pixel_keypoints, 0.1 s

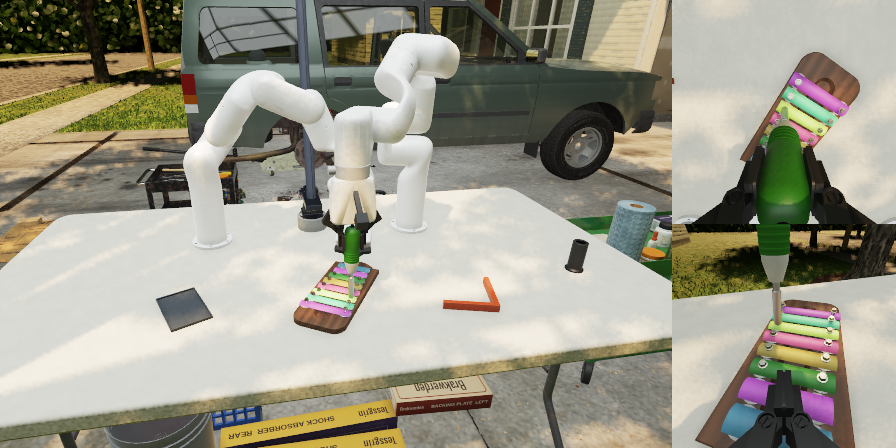R 42 101 1129, -11 69 -72, -99 -4 11, 0. L 36 34 948, 1 92 40, -98 8 -16, 35. Camera 1360, 0 -91 -41

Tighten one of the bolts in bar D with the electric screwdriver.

R518510503518556504511555504 L515441497511516501519515495
